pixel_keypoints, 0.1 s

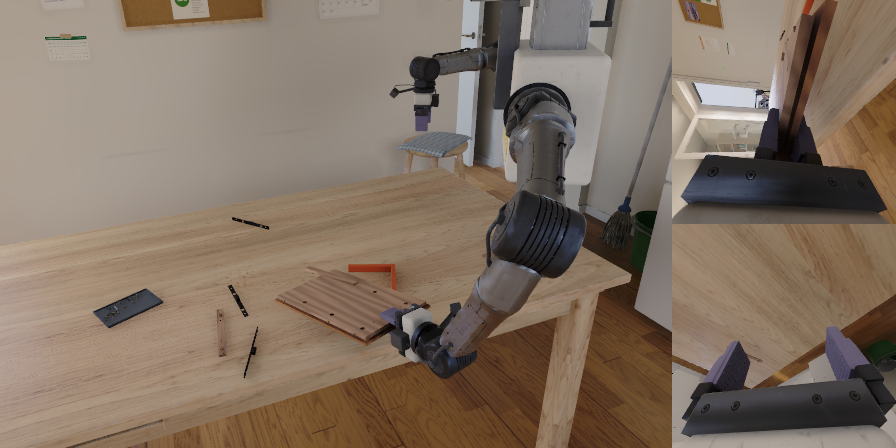R 286 -331 1714, 5 90 43, 25 -43 87, 94. L 116 201 1098, -54 -21 82, 12 94 32, 15. Base. Camera 763, -4 -90 -43

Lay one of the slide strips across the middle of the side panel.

R586293500584355500587342500 L591680501556647502556635506 B500500500
